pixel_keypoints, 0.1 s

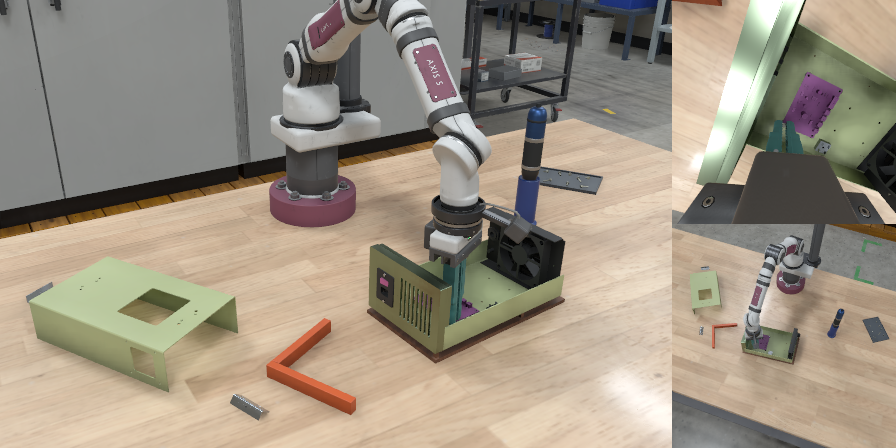R 163 125 982, 3 89 46, 57 -39 72, 5. Camera 583, 0 -90 -44

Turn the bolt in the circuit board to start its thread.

R619521501610637503617627499
